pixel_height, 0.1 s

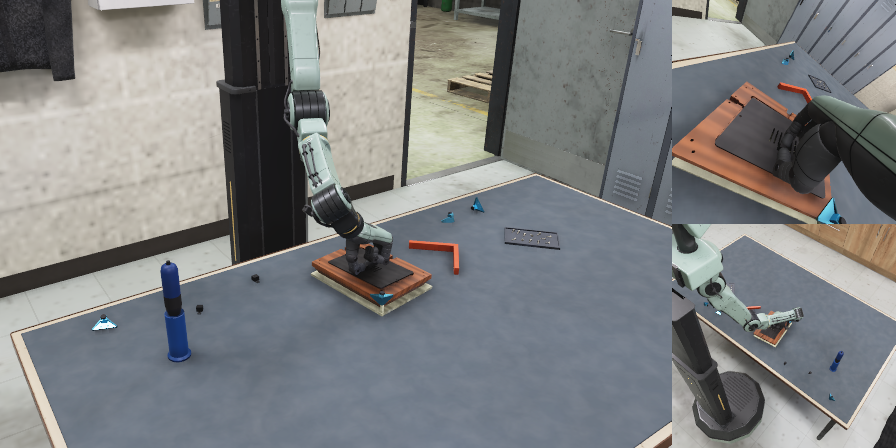R 82 794 1354, 2 100 4, 77 -4 64, 0, tips 23 43 128, 25 65 130, 8 54 75, -13 52 68. Base. Camera 836, 0 44 90, 100 -1 0

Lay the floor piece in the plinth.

R365269042t502507498i501494497m500500500r500500500
